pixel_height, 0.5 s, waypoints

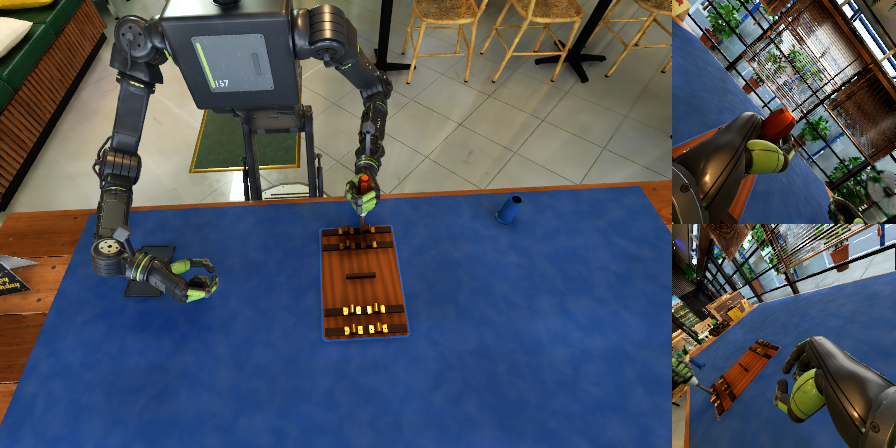R -287 697 311, 81 42 41, 45 0 -89, 2, tips 18 35 107, 18 60 108, 6 44 74, -10 40 66, -21 39 59. L 2 638 455, -74 -6 -67, -67 12 73, 0, tips 35 -64 102, 20 -37 68, 5 -36 68, -9 -32 64, -22 -31 61. Base. Camera 824, -2 85 53, 100 2 0

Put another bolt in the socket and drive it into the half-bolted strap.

R217272126t500500500i500500500m500500500r500500500l500500500 L342205185500500499500t500498499i502490489m500490490r499488490l500489486 B500500500
